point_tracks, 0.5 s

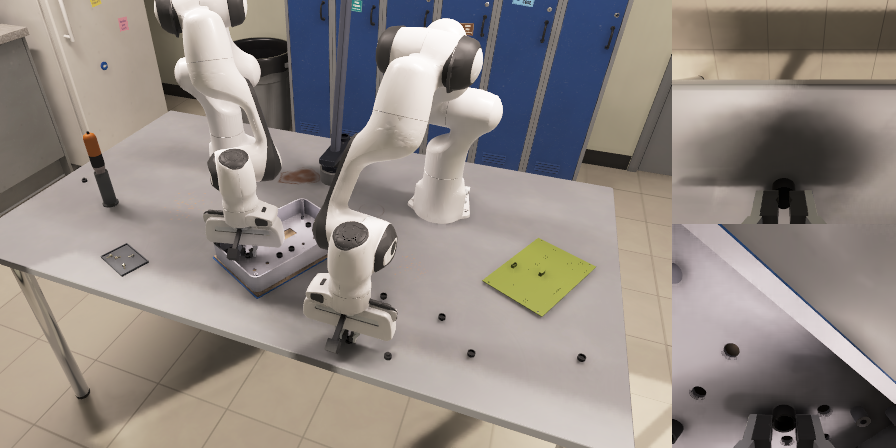R -234 72 1337, 1 80 59, -99 -8 12, 15. L 28 245 1117, 0 80 59, -93 -22 30, 7. Camera 880, -1 -81 -59
0: (241.1, 213.4, 1.265)
1: (253.0, 251.0, 1.334)
2: (240.1, 249.9, 1.339)
10: (348.4, 294.9, 1.046)
11: (342.0, 332.3, 1.121)
12: (353.5, 335.7, 1.113)

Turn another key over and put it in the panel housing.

0: (241.1, 213.3, 1.265)
1: (255.8, 251.2, 1.333)
2: (237.3, 249.6, 1.340)
10: (348.4, 294.8, 1.046)
11: (343.5, 332.7, 1.120)
12: (352.0, 335.3, 1.114)
